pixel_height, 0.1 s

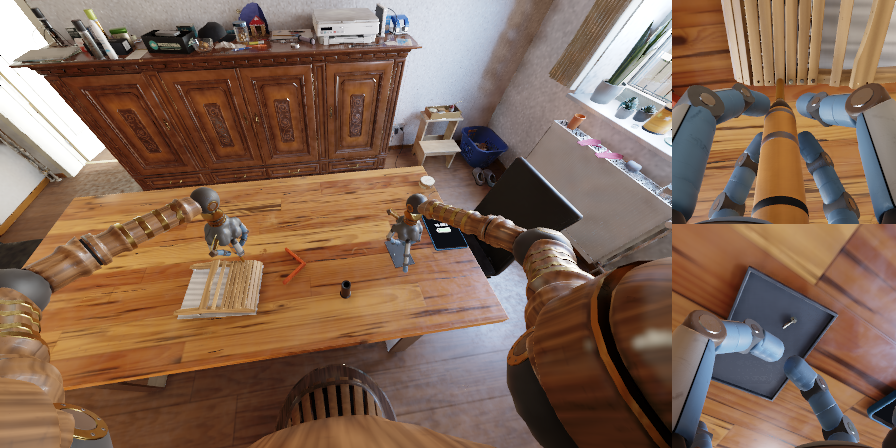R 312 956 619, 0 100 -1, 100 0 -6, 8, tips 0 -14 163, 146 0 157, 0 14 163, -144 0 160. L -409 813 509, -2 100 2, -67 0 -74, 39, tips 0 30 179, 30 -1 179, -1 -29 179, -29 1 179. Base. Camera 991, 0 79 61, 100 0 0

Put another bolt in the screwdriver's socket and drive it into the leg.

R400243034500500500501t500500500i501500500m500500500r498500498 L234247176500500500501t500501501i499501500m500500500r500500500 B500500500
